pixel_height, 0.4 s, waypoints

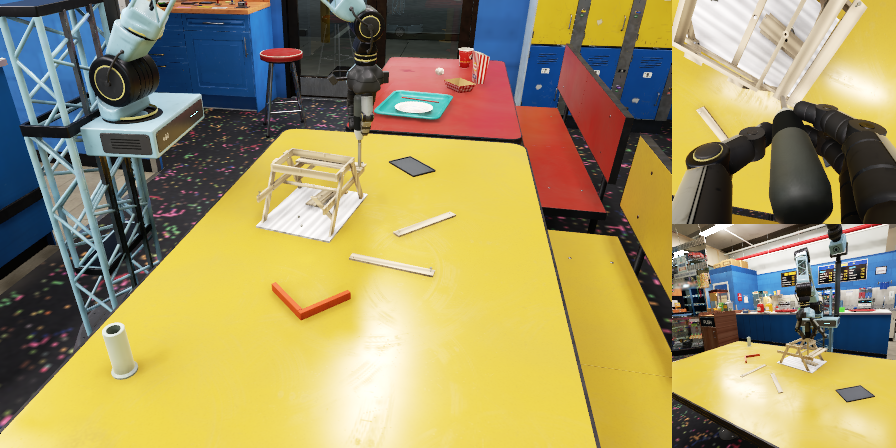R 76 486 1437, 0 100 6, -10 -6 99, 24, tips 0 -21 175, 30 19 177, 0 26 178, -30 107 171. Base. Camera 729, 0 49 87, 100 1 0

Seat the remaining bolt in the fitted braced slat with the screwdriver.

R363123243501442500486t500525488i500481492m500479493r500500499
